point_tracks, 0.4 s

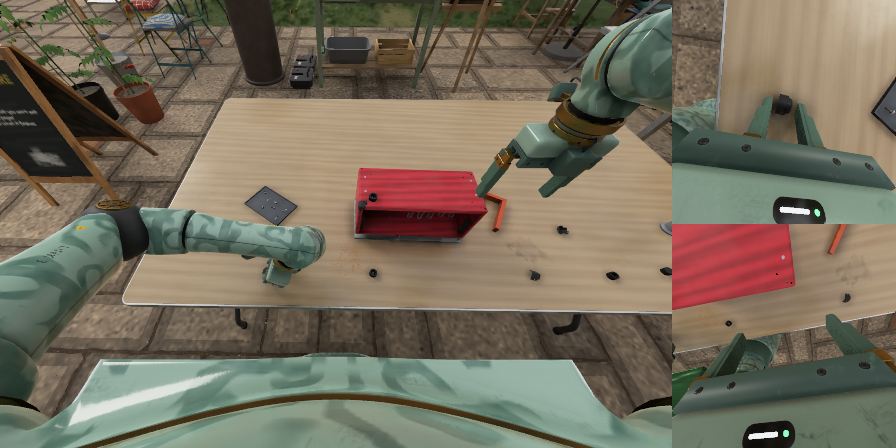R 331 -64 414, 0 54 84, 100 0 0, 110. L -176 120 592, -54 37 76, 14 -84 52, 32. Base. Head 0 57. Camera 585, 0 -54 -84
0: (571.6, 130.9, 0.313)
1: (478.9, 188.6, 0.414)
2: (549.3, 188.6, 0.414)
10: (285.0, 256.7, 0.501)
11: (271.2, 259.4, 0.606)
12: (265.4, 278.2, 0.579)
base: (0.000, 0.000, 0.000)
head: (0.000, 0.996)

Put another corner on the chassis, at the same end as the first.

10: (284.7, 257.0, 0.503)
11: (271.1, 259.5, 0.607)
12: (265.2, 278.2, 0.580)
